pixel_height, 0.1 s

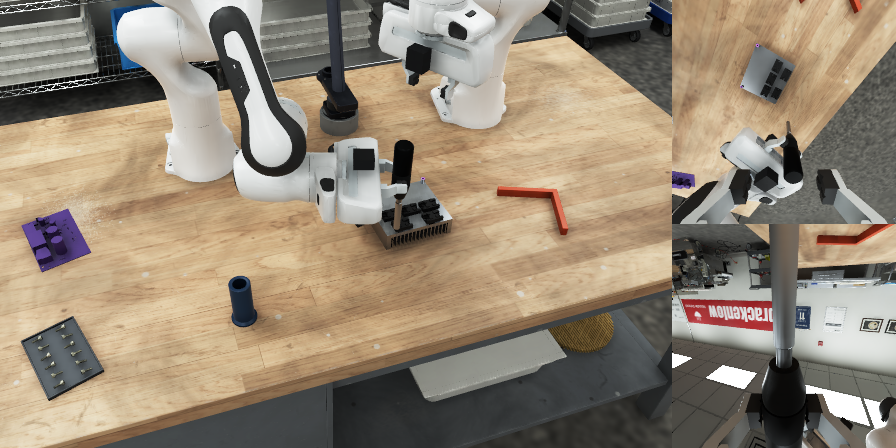R 111 683 858, 100 0 -1, 1 -1 100, 33. L 158 538 931, 1 100 0, 75 -1 -66, 56. Camera 917, 0 68 74, 100 0 0

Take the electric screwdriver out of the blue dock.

R401176235499499499467 L423087384500468500500
